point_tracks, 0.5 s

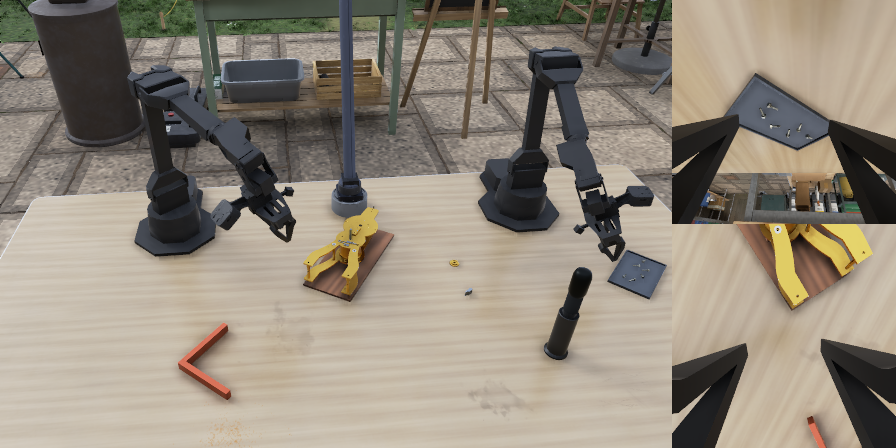R -122 18 1216, 21 69 70, 56 50 -66, 54. L 646 56 1324, 47 73 50, 6 -59 80, 66. Camera 918, 0 -80 -60
0: (261.8, 190.9, 1.132)
1: (270.1, 222.6, 1.241)
2: (287.1, 240.0, 1.192)
10: (596.9, 209.2, 1.264)
11: (603.3, 235.7, 1.358)
12: (615.2, 258.6, 1.289)

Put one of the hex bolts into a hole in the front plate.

0: (261.9, 191.0, 1.133)
1: (270.1, 222.7, 1.241)
2: (287.2, 240.1, 1.192)
10: (602.0, 208.0, 1.272)
11: (617.2, 233.0, 1.356)
12: (622.0, 257.2, 1.293)
